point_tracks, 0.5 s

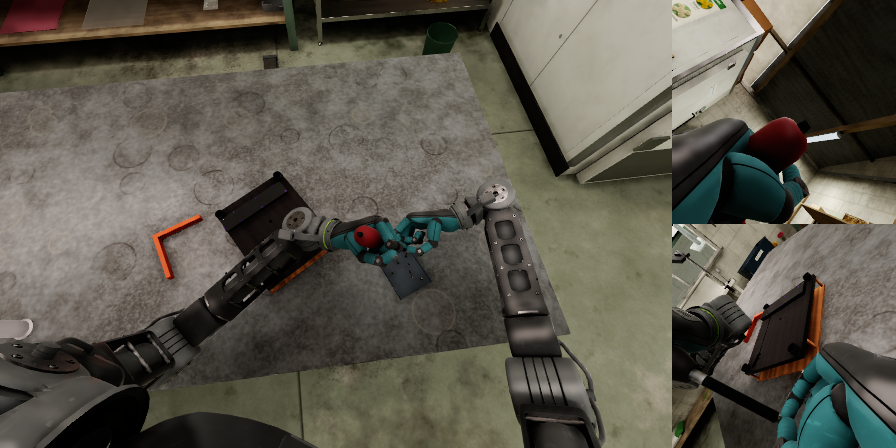R 152 65 627, -54 84 -10, -74 -42 52, 0, tips 17 41 105, 19 54 107, 7 45 63, -10 43 55. L 96 71 449, 52 69 -50, -66 70 28, 0, tips 35 -61 104, 20 -36 71, 6 -35 70, -9 -32 64. Base. Camera 739, 0 -36 -93
0: (430.5, 207.6, 0.639)
1: (407.2, 254.5, 0.622)
2: (399.4, 250.3, 0.632)
3: (0.017, 0.041, 0.105)
4: (0.019, 0.054, 0.107)
5: (0.007, 0.045, 0.063)
6: (-0.010, 0.043, 0.055)
10: (353.8, 216.2, 0.509)
11: (390.8, 271.5, 0.452)
12: (399.8, 263.4, 0.447)
13: (0.035, -0.061, 0.104)
14: (0.020, -0.036, 0.071)
15: (0.006, -0.035, 0.070)
16: (-0.009, -0.032, 0.064)
base: (0.000, 0.000, 0.000)

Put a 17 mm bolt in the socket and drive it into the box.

0: (429.7, 207.2, 0.638)
1: (406.4, 254.2, 0.621)
2: (398.6, 249.9, 0.632)
3: (0.018, 0.045, 0.102)
4: (0.020, 0.049, 0.104)
6: (-0.010, 0.042, 0.056)
10: (353.8, 215.7, 0.510)
11: (390.6, 271.1, 0.453)
12: (399.7, 262.9, 0.447)
13: (0.035, -0.064, 0.103)
14: (0.022, -0.046, 0.058)
15: (0.006, -0.043, 0.058)
16: (-0.009, -0.042, 0.055)
